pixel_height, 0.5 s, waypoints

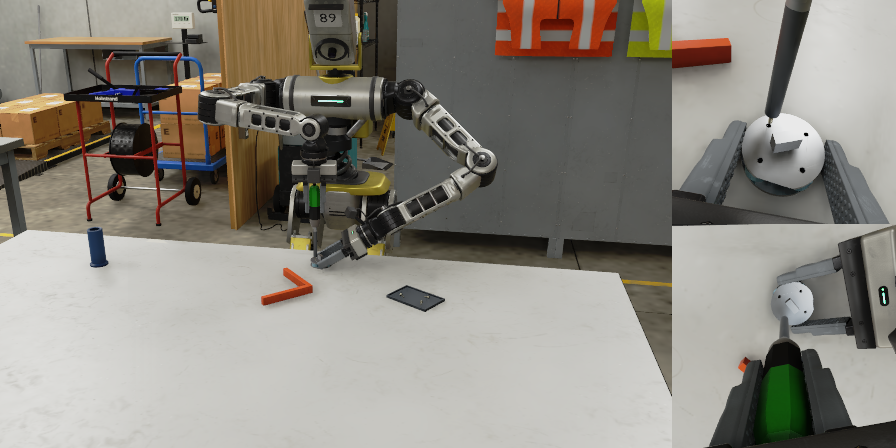R -59 533 1651, -1 100 0, 100 1 -1, 27. L -42 682 1664, -87 50 -4, -4 1 100, 55. Base. Camera 697, 0 33 94, 100 1 0

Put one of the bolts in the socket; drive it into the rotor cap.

R314209157500500500473 L322259014500500500490 B500500500
